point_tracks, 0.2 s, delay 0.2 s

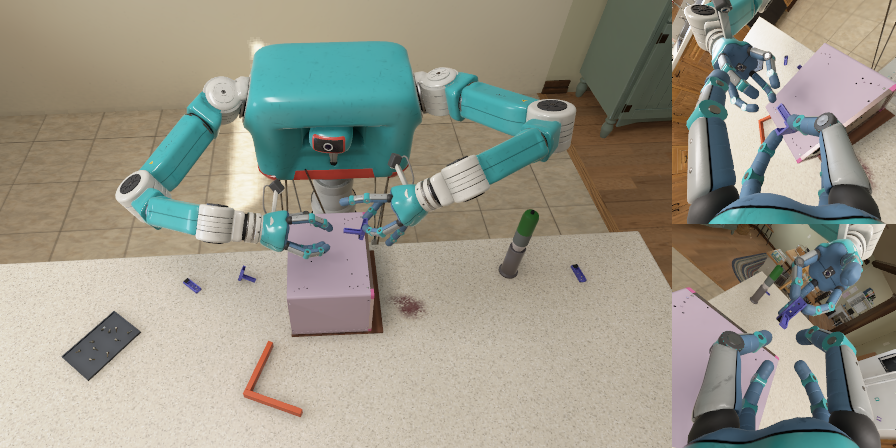R -25 25 1045, 97 12 23, 6 76 -65, 39, tips 0 -26 123, 26 0 123, 0 26 123, -26 0 123. L 63 -3 1034, -79 36 49, 3 -77 63, 12, tips 0 14 122, 76 0 122, 0 -11 121, -79 0 121. Base. Camera 1088, -1 -65 -76
0: (262.9, 228.3, 1.018)
1: (321.8, 224.3, 1.064)
2: (323.0, 247.1, 1.026)
3: (0.000, -0.026, 0.123)
4: (0.026, 0.000, 0.123)
5: (0.000, 0.026, 0.123)
6: (-0.026, 0.000, 0.123)
10: (419.0, 198.3, 0.975)
11: (366.5, 215.6, 1.044)
12: (366.6, 227.9, 1.024)
13: (0.000, 0.014, 0.122)
14: (0.076, 0.000, 0.122)
15: (0.000, -0.011, 0.121)
16: (-0.079, 0.000, 0.121)
base: (0.000, 0.000, 0.000)

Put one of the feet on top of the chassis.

0: (262.9, 228.1, 1.018)
1: (321.8, 224.0, 1.064)
2: (323.0, 246.9, 1.026)
5: (0.000, 0.027, 0.123)
10: (412.3, 211.3, 0.981)
11: (358.1, 226.7, 1.042)
12: (357.7, 234.4, 1.029)
13: (0.000, 0.005, 0.117)
15: (0.000, 0.001, 0.115)
